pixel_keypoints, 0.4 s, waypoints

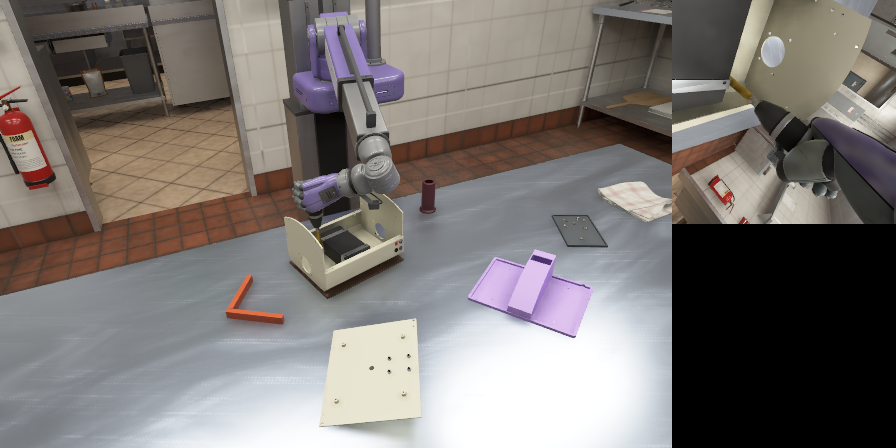R -93 -73 1133, -61 -22 76, -70 61 -38, 0, tips 37 65 102, 19 31 75, 6 29 74, -8 26 68, -19 28 64. Base. Camera 711, -6 -84 -53

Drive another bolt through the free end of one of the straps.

R489467500464451501458458501t497510494i500499477m499500499r500502483l502501500 B500500500
